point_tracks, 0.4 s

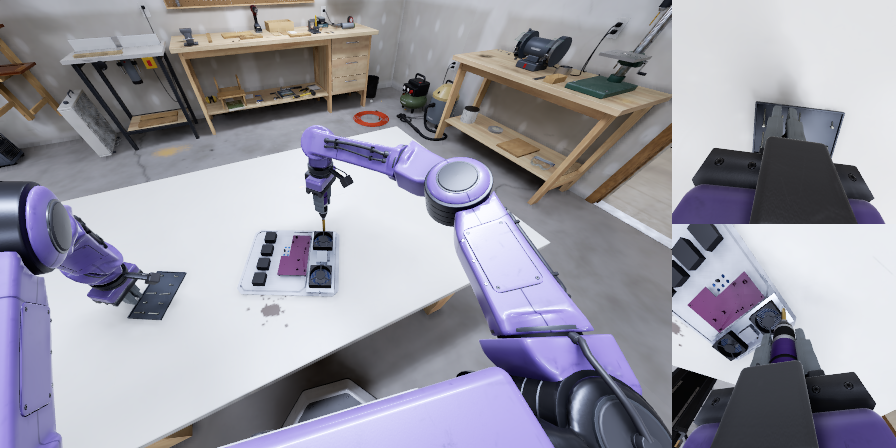R -42 -63 711, 0 66 75, 44 -68 59, 32. L -571 207 630, -27 62 74, 10 -75 66, 9. Base. Camera 653, 0 -66 -75
0: (319.9, 171.9, 0.620)
1: (317.8, 208.5, 0.695)
2: (325.6, 198.2, 0.726)
10: (111.6, 278.0, 0.540)
11: (135.3, 291.6, 0.639)
12: (128.2, 301.5, 0.620)
base: (0.000, 0.000, 0.000)

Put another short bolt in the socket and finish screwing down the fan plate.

0: (320.2, 172.4, 0.621)
1: (320.6, 205.6, 0.706)
2: (323.6, 201.7, 0.718)
10: (111.5, 278.1, 0.540)
11: (135.3, 291.6, 0.639)
12: (128.1, 301.7, 0.620)
